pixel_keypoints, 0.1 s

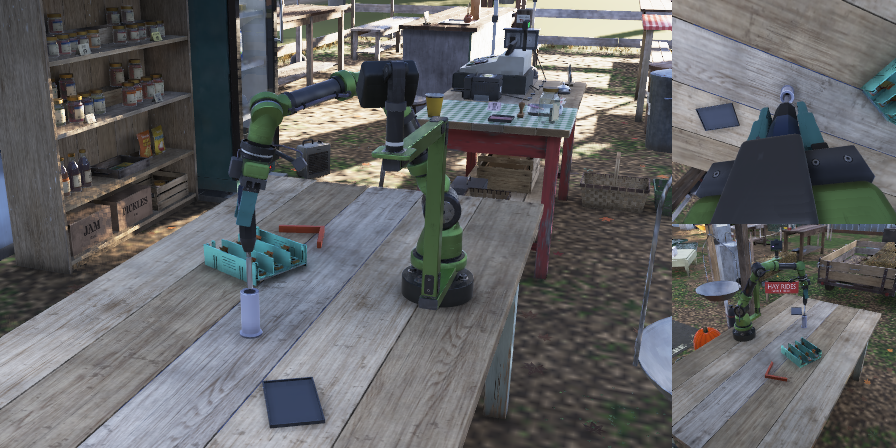R -187 -16 1584, -24 93 28, -18 -32 93, 37. Camera 771, 1 -94 -33

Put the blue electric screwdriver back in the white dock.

R419419505408509508407497502
